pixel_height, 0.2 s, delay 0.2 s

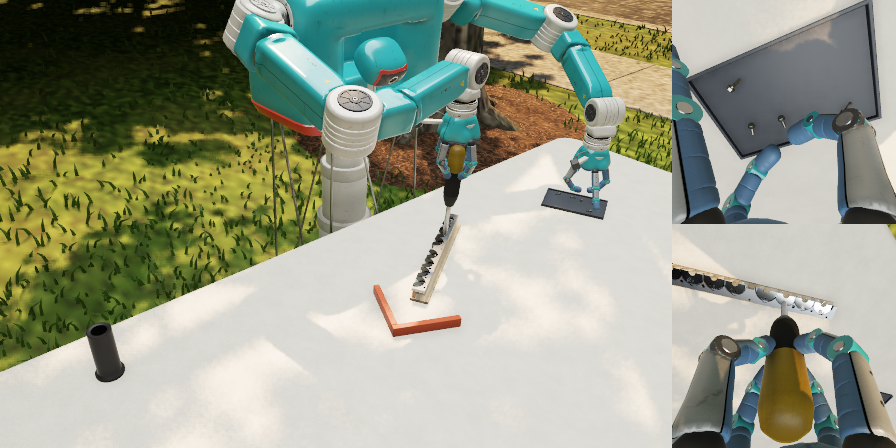R 250 545 1088, 1 100 0, 81 -1 59, 26, tips 0 -19 123, 20 0 122, 0 21 123, -19 0 123. L 630 706 1291, 0 100 0, -100 0 6, 13, tips 0 13 111, 95 0 110, 0 -13 111, -96 0 109. Base. Camera 734, 0 53 85, 100 0 0

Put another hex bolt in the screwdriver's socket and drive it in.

R452171184500500500485t498524486i472500483m493465476r534500477 L583191028500500500501t500500500i502500498m500501500r500500500 B500500500
